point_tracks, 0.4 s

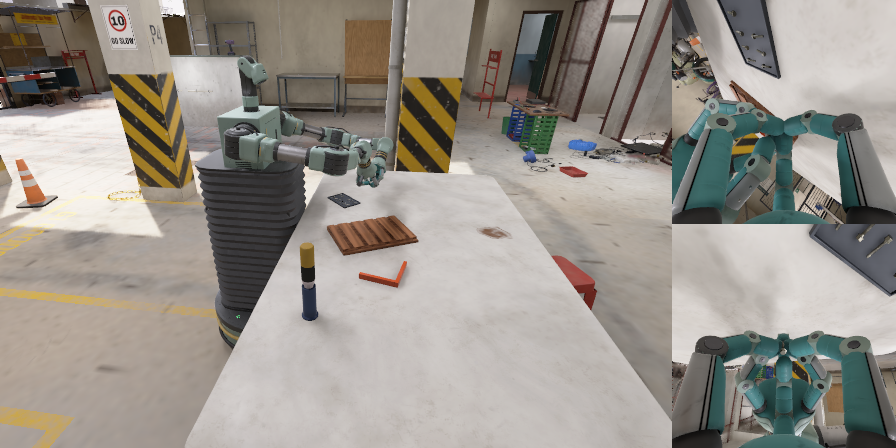R 167 -197 1691, 26 49 83, -59 -60 54, 14, tips 0 -15 133, 13 8 133, -13 7 132. L 171 -186 1701, -33 90 -30, 29 39 87, 0, tips 0 8 131, 7 -4 131, -7 -4 131. Base. Camera 702, 0 -88 -47
0: (365.0, 166.8, 1.591)
1: (371.9, 184.2, 1.682)
2: (367.4, 180.5, 1.700)
3: (0.000, -0.015, 0.133)
4: (0.013, 0.008, 0.133)
5: (-0.013, 0.007, 0.132)
10: (377.3, 163.9, 1.736)
11: (370.5, 185.8, 1.710)
12: (369.7, 183.8, 1.692)
13: (0.000, 0.008, 0.131)
14: (0.007, -0.004, 0.131)
15: (-0.007, -0.004, 0.131)
base: (0.000, 0.000, 0.000)

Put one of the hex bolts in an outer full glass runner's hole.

0: (365.5, 167.5, 1.594)
1: (372.3, 184.7, 1.686)
2: (367.7, 180.9, 1.704)
5: (-0.013, 0.008, 0.132)
10: (377.3, 163.9, 1.736)
11: (370.5, 185.8, 1.709)
12: (369.7, 183.8, 1.692)
13: (0.000, 0.006, 0.130)
14: (0.004, -0.003, 0.130)
15: (-0.004, -0.003, 0.130)
